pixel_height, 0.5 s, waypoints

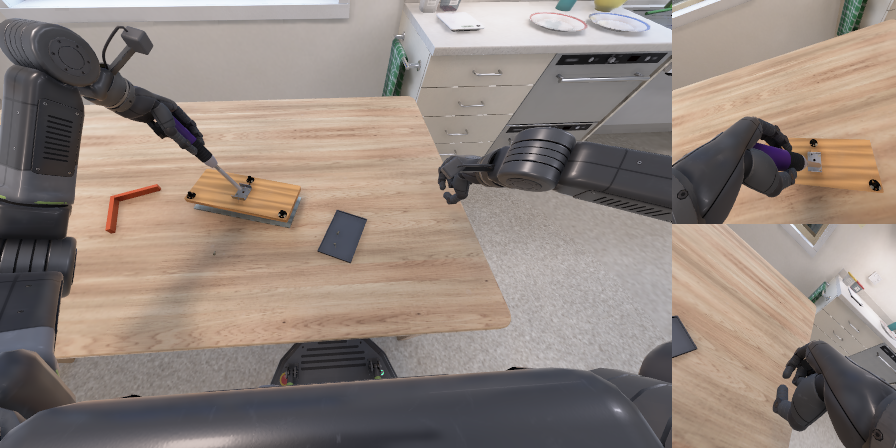R 261 418 351, 0 100 0, -6 0 100, 2, tips 18 34 107, 18 60 108, 7 43 74, -10 40 66, -21 39 60. L -321 339 426, 36 91 -18, 21 -27 -94, 23, tips 15 -28 124, 24 -66 125, 7 -66 125, -10 -43 56, -22 -42 51. Base. Head -3 53. Camera 561, 0 84 54, 100 0 0

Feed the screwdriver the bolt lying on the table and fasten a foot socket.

R443193143500500500501t500500500i499501500m500500499r500500500l500500501 L195143228503499512485t501481494i497511497m499511496r500500500l500500500 B500500500
